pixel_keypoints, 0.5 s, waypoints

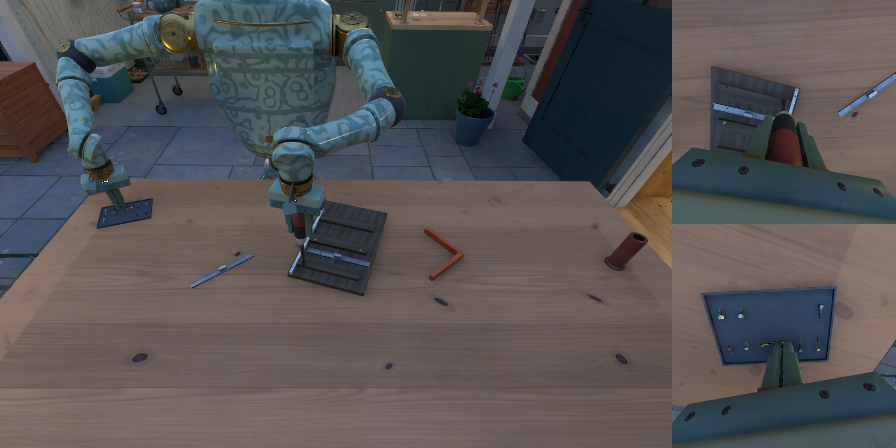R -673 -59 1026, -1 72 69, -87 33 -36, 2. L -83 12 763, -1 73 69, -96 -20 19, 32. Base. Camera 690, 1 -72 -69

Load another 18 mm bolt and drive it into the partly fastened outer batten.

R265417489286465488282466491 L460449507456506505472512507
